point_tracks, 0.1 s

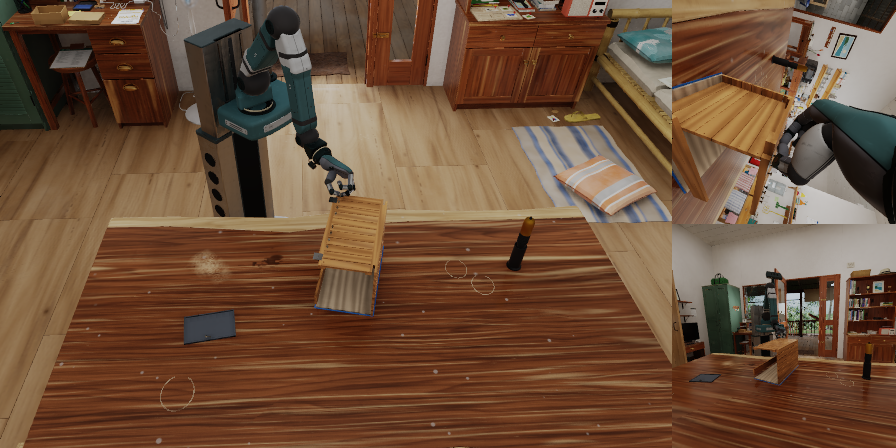R 15 -85 1644, -2 95 -32, 100 0 -9, 0, tips 18 40 106, 19 52 108, 7 43 72. Base. Camera 1282, 1 -73 -69
0: (340.5, 161.6, 1.682)
1: (336.5, 196.3, 1.645)
2: (342.8, 196.2, 1.643)
3: (0.018, 0.040, 0.106)
4: (0.019, 0.052, 0.108)
5: (0.007, 0.043, 0.072)
base: (0.000, 0.000, 0.000)

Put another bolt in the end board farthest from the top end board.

0: (340.2, 161.5, 1.684)
1: (336.2, 196.1, 1.647)
2: (342.5, 196.1, 1.645)
3: (0.018, 0.041, 0.106)
4: (0.019, 0.051, 0.107)
